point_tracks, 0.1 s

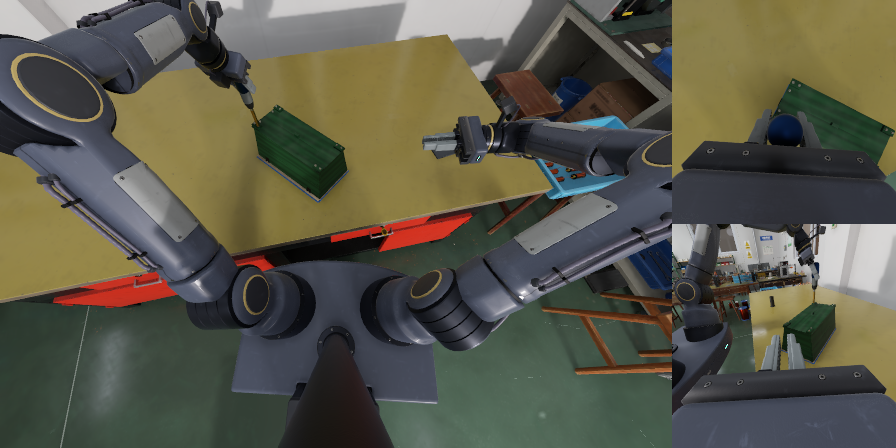R 232 -205 567, -99 1 16, 5 -92 39, 9. L -257 -387 634, 13 -7 99, 96 27 -11, 35. Base. Camera 1469, 0 -39 -92
0: (478.8, 138.3, 0.548)
1: (427.7, 146.4, 0.561)
2: (426.4, 137.3, 0.573)
10: (215.6, 57.3, 0.515)
11: (252.6, 87.6, 0.631)
12: (234.7, 83.5, 0.637)
base: (0.000, 0.000, 0.000)

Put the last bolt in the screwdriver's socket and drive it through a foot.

0: (478.8, 138.2, 0.548)
1: (427.6, 146.4, 0.561)
2: (426.3, 137.2, 0.573)
10: (217.0, 59.8, 0.521)
11: (247.8, 88.0, 0.638)
12: (241.4, 86.4, 0.640)
